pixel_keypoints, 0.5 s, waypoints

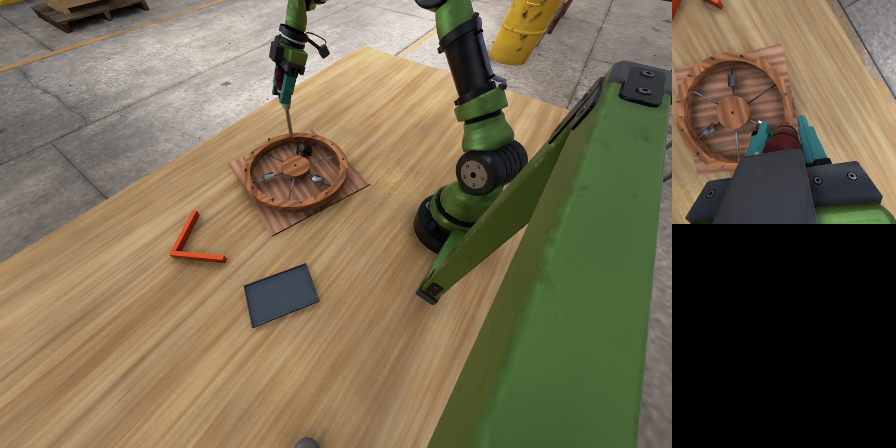R -153 -362 672, -36 67 65, -53 -72 45, 39. Camera 534, 0 -55 -83

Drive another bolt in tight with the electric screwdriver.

R455240516449319517442306511
